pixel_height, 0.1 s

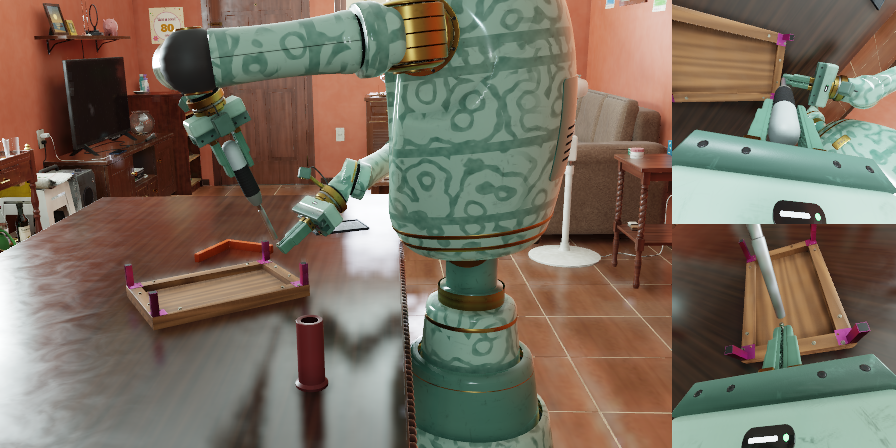R -116 402 1356, -70 57 -43, -52 1 86, 2. L -194 224 1310, 33 91 23, 83 -40 40, 32. Base. Camera 483, -1 26 97, 100 3 0

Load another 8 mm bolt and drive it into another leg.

R284245080500500500499 L239166255500500500491 B500500500
